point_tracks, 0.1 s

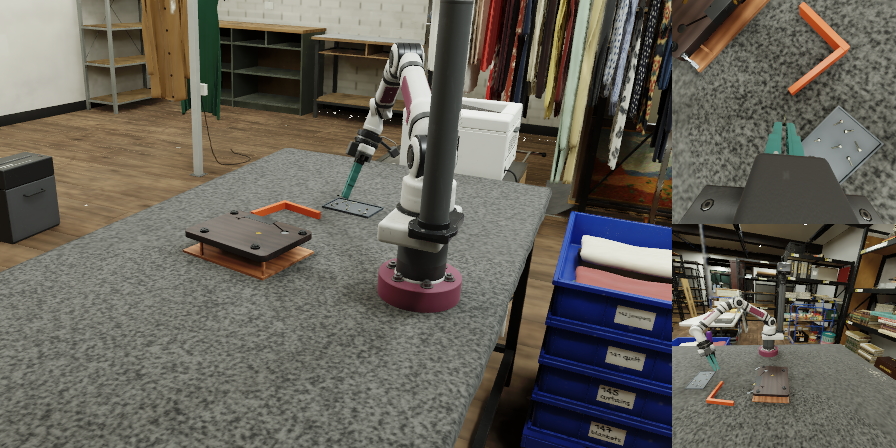R 27 -81 1674, -38 92 8, -16 -15 97, 6. Camera 587, 4 -93 -36
0: (362.2, 150.8, 1.665)
1: (345.9, 193.2, 1.662)
2: (344.2, 192.2, 1.687)

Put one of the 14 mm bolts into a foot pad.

0: (361.7, 153.7, 1.638)
1: (338.9, 193.1, 1.623)
2: (339.6, 194.3, 1.647)
